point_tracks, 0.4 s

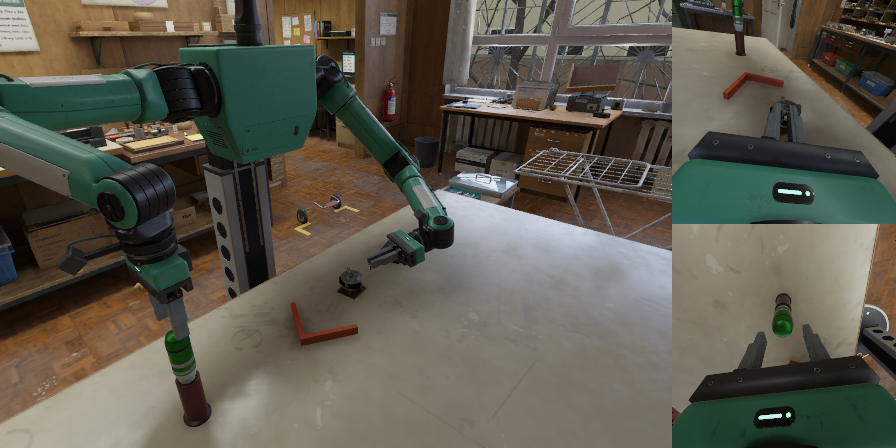R -255 149 575, 2 90 44, -73 -29 62, 54. L 98 97 964, -90 36 -24, -38 -40 83, 11. Base. Camera 602, -2 -89 -45
0: (152.1, 252.8, 0.522)
1: (181.6, 331.0, 0.552)
2: (159.8, 309.2, 0.598)
10: (412.1, 243.2, 0.993)
11: (370.0, 257.6, 0.977)
12: (375.5, 263.3, 0.952)
base: (0.000, 0.000, 0.000)

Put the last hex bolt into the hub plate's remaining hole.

0: (152.2, 252.6, 0.522)
1: (181.7, 330.8, 0.552)
2: (159.9, 309.1, 0.598)
10: (402.6, 246.7, 0.987)
11: (361.0, 262.3, 0.967)
12: (364.4, 266.1, 0.950)
